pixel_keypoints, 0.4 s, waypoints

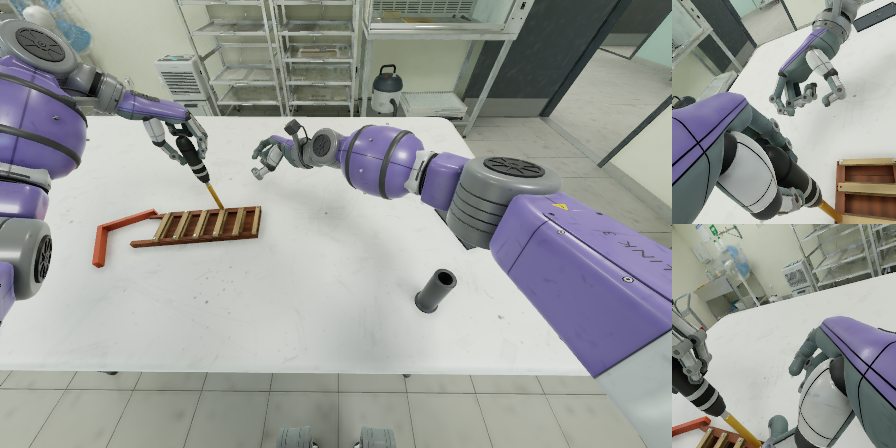R -204 -141 544, -85 47 24, -23 -75 62, 29, tips 16 16 107, 16 77 108, 6 43 74, -10 40 66. L -318 -153 495, 9 65 76, -80 50 -33, 22, tips 15 -24 124, 24 -62 125, 7 -61 126, -10 -43 56. Base. Head 0 50. Camera 1236, 0 -64 -77

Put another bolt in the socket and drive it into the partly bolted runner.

R455371500t500500500i500500500m500500500r500500500 L318308498350399504362392494t503477493i498511496m498510496r500500500 B500500500
